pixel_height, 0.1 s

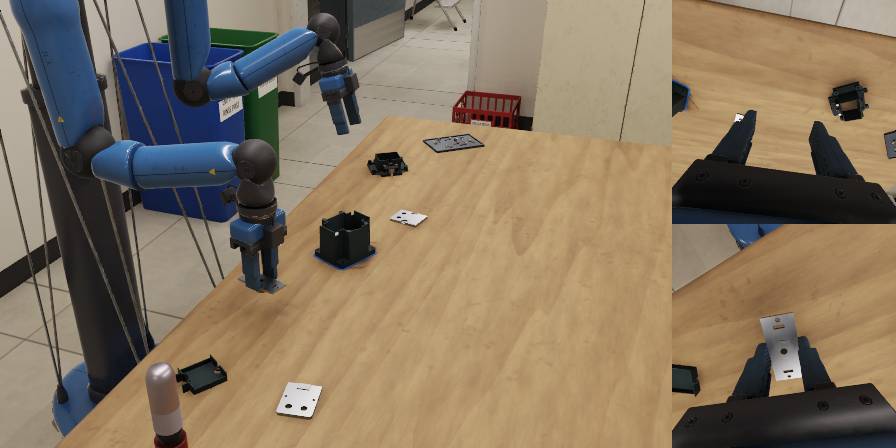R -144 670 1091, -1 100 0, 60 1 80, 35. L 21 563 1599, 25 96 -10, 39 0 92, 66. Base. Camera 737, -1 46 89, 100 2 0

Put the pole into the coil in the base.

R272258090500478500465 L348123174 B500500500
